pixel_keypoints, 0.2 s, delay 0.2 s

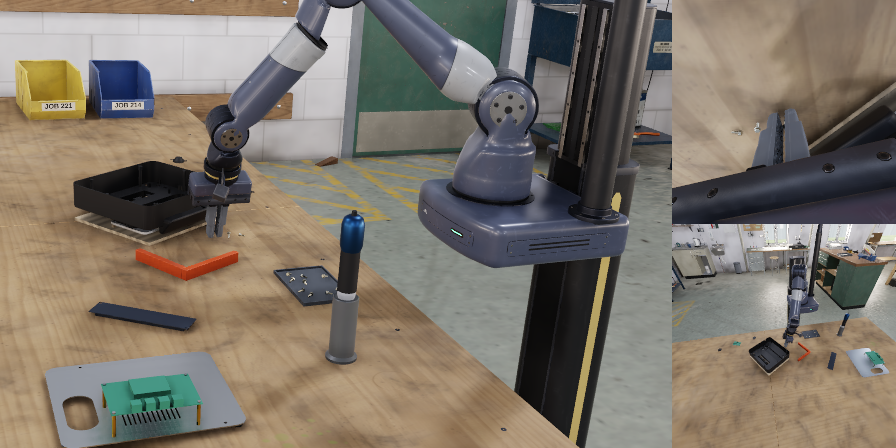R -236 11 1838, -17 83 53, -92 6 -39, 6. Base. Camera 664, 8 -94 -33

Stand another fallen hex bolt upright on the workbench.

R385431500384509500374510501 B500500500
